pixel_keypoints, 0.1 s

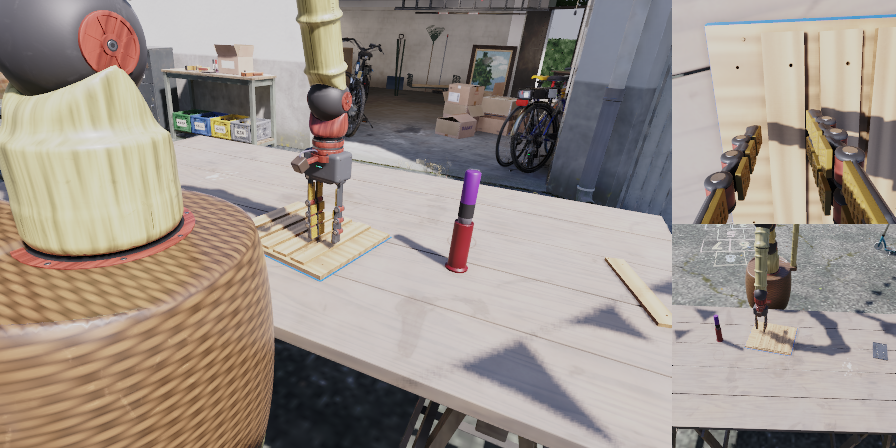R -22 14 900, -3 91 41, -79 -28 55, 41. Base. Camera 437, 4 -91 -41

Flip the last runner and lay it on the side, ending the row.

R490423496500508495479496495 B500500500
